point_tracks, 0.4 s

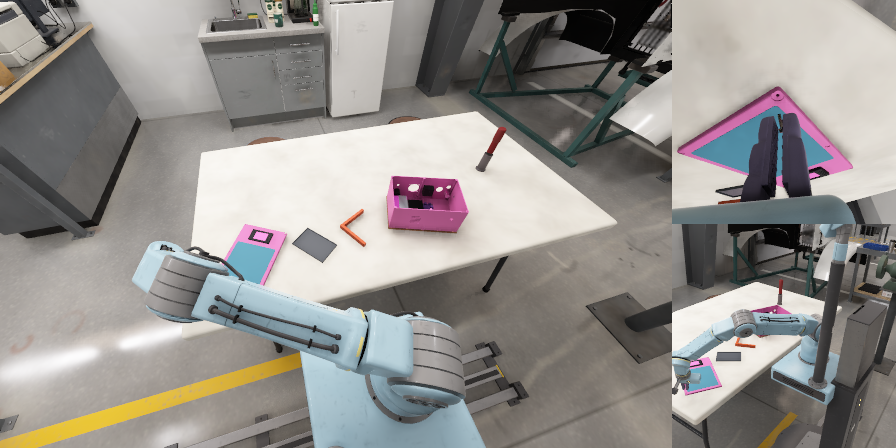R -436 180 824, 9 45 89, -80 -50 34, 6. Base. Camera 1565, 0 -63 -78
0: (180.1, 266.7, 0.718)
1: (205.8, 279.7, 0.820)
2: (201.0, 275.2, 0.829)
base: (0.000, 0.000, 0.000)

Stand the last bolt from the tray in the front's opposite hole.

0: (180.5, 267.6, 0.720)
1: (205.6, 279.8, 0.824)
2: (201.9, 276.3, 0.830)
